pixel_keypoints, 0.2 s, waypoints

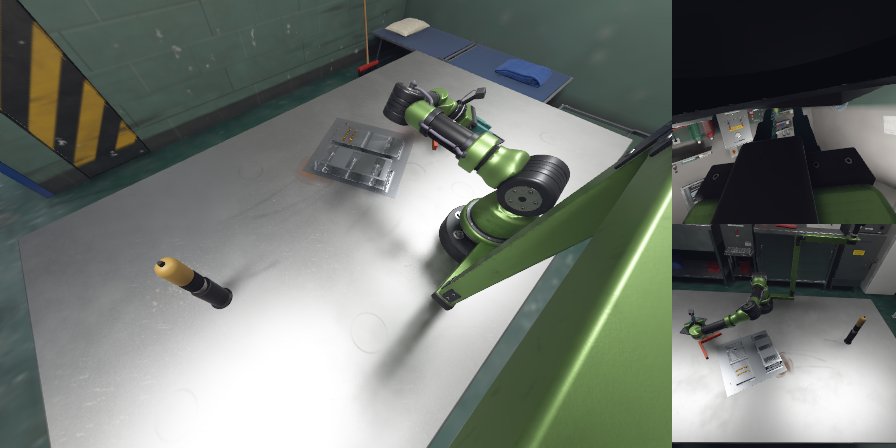R 529 -326 790, 89 39 22, 23 -83 51, 26. Camera 531, 0 -52 -85

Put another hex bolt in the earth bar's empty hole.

R622337502649366506647357499
